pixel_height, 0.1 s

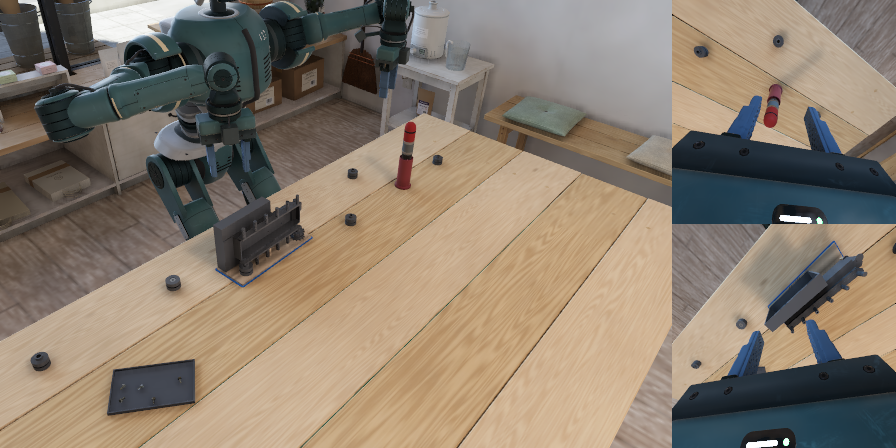R -198 602 996, 1 100 0, 93 -1 37, 58. L 163 574 1386, 0 100 0, 38 1 92, 58. Base. Camera 850, 3 60 80, 100 -4 0

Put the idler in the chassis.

R209183226500518501500 L401094252500487500500 B500500500
